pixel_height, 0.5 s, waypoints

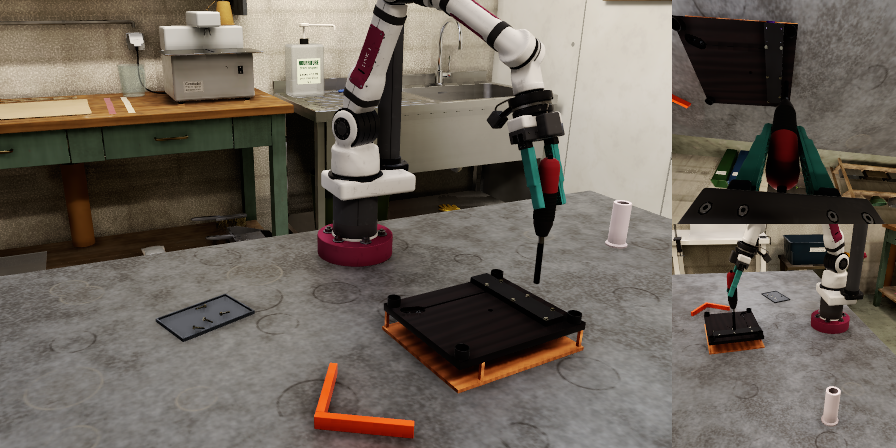R 345 302 950, 18 92 -34, 90 -1 43, 34. Camera 537, 0 34 94, 100 0 0

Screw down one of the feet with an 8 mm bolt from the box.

R540204227500504501466
